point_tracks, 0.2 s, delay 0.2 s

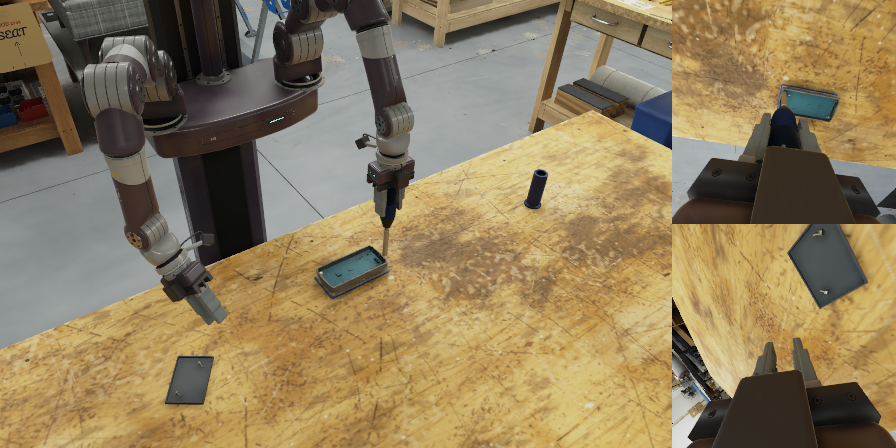R -248 188 1150, 52 79 31, -70 20 68, 26. L 120 -41 1280, 1 76 65, -84 35 -41, 37. Base. Camera 1767, 0 -76 -65
0: (178.2, 269.8, 1.112)
1: (220.2, 313.8, 1.134)
2: (207.8, 315.6, 1.165)
10: (390.5, 161.4, 1.203)
11: (377.4, 209.5, 1.269)
12: (397.5, 201.0, 1.292)
base: (0.000, 0.000, 0.000)

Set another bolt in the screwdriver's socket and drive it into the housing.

0: (174.0, 273.8, 1.105)
1: (207.3, 324.9, 1.123)
2: (198.7, 321.0, 1.161)
10: (390.4, 160.9, 1.202)
11: (379.1, 208.3, 1.270)
12: (395.8, 201.3, 1.289)
